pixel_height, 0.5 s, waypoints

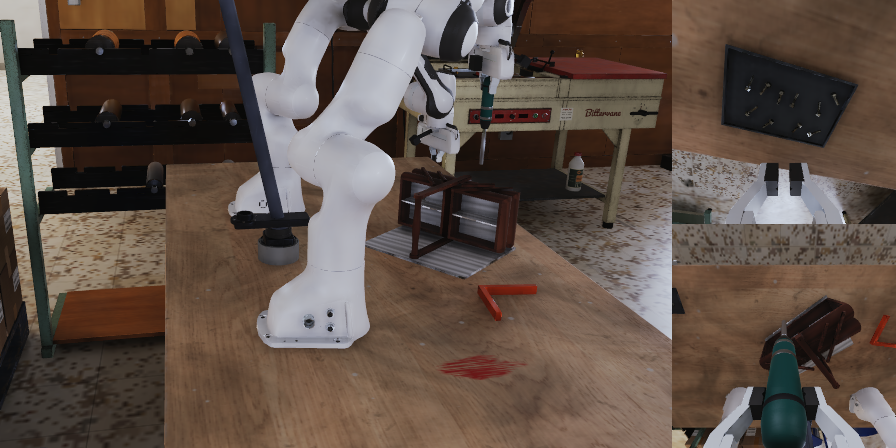R 402 282 1831, 1 100 0, 22 0 -98, 31. L 356 595 2311, -1 100 -1, -46 0 89, 9. Camera 674, 1 34 94, 100 -3 0

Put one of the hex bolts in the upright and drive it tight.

R487086393500500500470 L435160067500499499501
